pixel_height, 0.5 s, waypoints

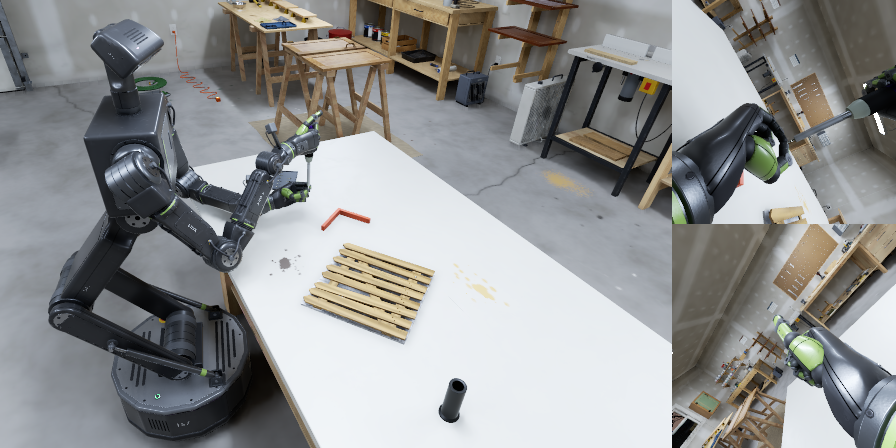R -67 581 1341, 1 -11 99, 99 -11 -2, 0, tips 68 93 79, 22 40 73, 5 35 66, -11 32 63, -28 42 72. L -55 797 1280, 90 -24 -36, -37 -1 -93, 0, tips 18 -40 106, 19 -51 108, 6 -44 69, -10 -41 62, -21 -40 55. Base. Camera 942, 2 59 81, 100 -4 0

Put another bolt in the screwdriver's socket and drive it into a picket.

R306117380499496499501t496502500i499501495m500503496r500502496l500500499 L309189142507506500500t500504501i499494500m500500504r500501503l500502503 B500500500
